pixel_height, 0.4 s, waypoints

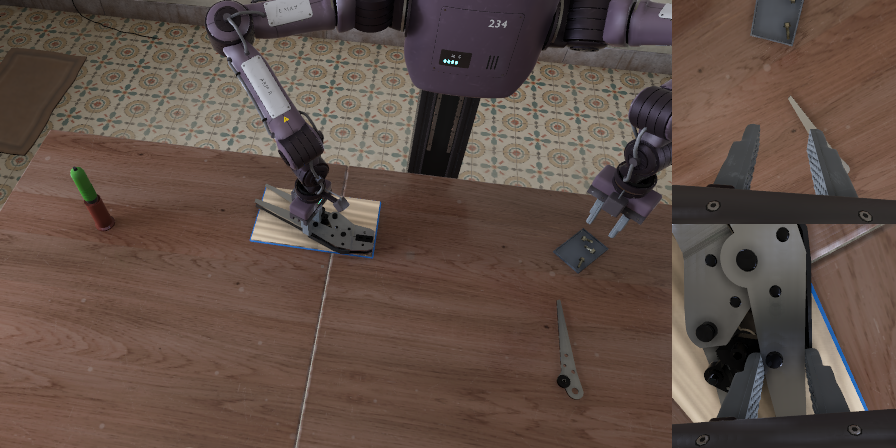R -47 1127 802, 0 100 -1, -51 0 -86, 33. L 543 915 655, 0 100 0, 72 0 -70, 38. Base. Camera 1170, 1 81 58, 100 -1 0

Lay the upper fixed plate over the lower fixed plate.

R311224043500500500490 L602223255500500500500 B500500500
